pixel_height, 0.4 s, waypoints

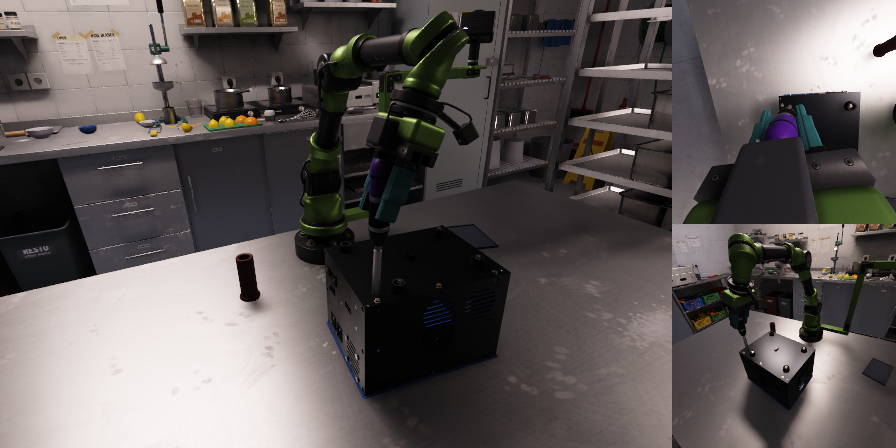R 52 201 484, -34 92 -19, -43 2 90, 34. Camera 524, -1 42 91, 100 3 0

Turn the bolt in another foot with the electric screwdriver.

R379210318501500499466
